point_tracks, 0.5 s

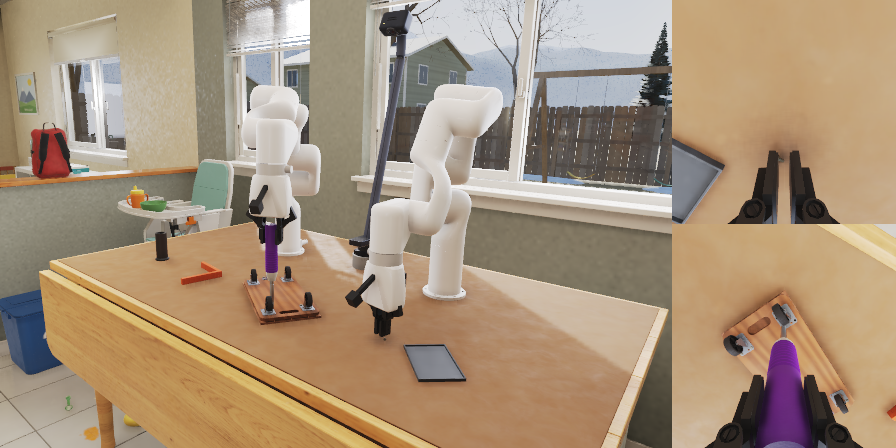R -163 25 1191, -3 98 19, -97 -8 24, 31. L 108 232 1101, -2 98 21, -63 -18 76, 9. Camera 500, 2 -98 -21
0: (270.5, 185.4, 1.169)
1: (279.8, 233.8, 1.185)
2: (260.8, 232.1, 1.197)
10: (384.1, 273.6, 1.076)
11: (377.4, 320.9, 1.112)
12: (386.1, 325.0, 1.090)

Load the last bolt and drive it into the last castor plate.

0: (270.5, 188.4, 1.171)
1: (274.0, 236.1, 1.192)
2: (266.6, 235.4, 1.197)
10: (385.0, 270.2, 1.084)
11: (376.4, 318.6, 1.112)
12: (388.9, 320.0, 1.105)
